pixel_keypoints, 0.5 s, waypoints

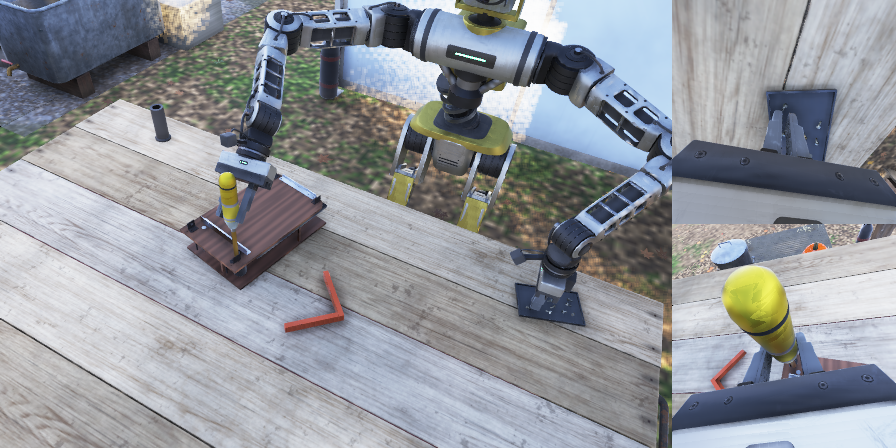R -215 -20 1017, -32 95 -8, -93 -29 22, 33. L 456 177 1127, -6 71 70, 40 -62 67, 7. Base. Camera 921, 6 -71 -70

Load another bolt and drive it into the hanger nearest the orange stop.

R414404501404489501385481499 L717563500699606502697622498 B500500500
